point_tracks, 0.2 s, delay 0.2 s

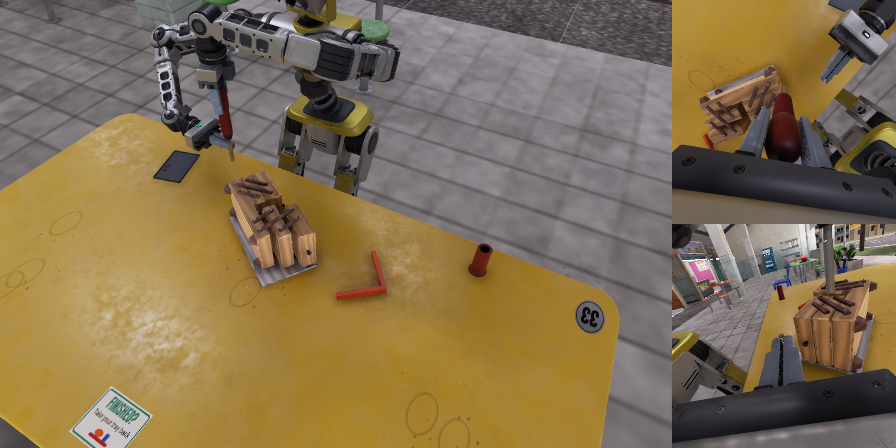R -318 -235 1377, 88 42 -24, -47 65 -60, 2. L -288 -300 1158, -2 69 73, 14 -72 68, 34. Base. Camera 1008, 0 -68 -73
0: (196.2, 129.3, 1.405)
1: (230.7, 142.2, 1.383)
2: (226.2, 146.2, 1.370)
10: (212.1, 58.3, 1.071)
11: (223.5, 97.7, 1.176)
12: (216.8, 109.4, 1.139)
base: (0.000, 0.000, 0.000)

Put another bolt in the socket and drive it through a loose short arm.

0: (196.2, 129.3, 1.406)
1: (230.6, 142.4, 1.383)
2: (226.4, 146.1, 1.371)
10: (208.7, 30.9, 1.101)
11: (218.1, 74.9, 1.195)
12: (215.6, 78.9, 1.181)
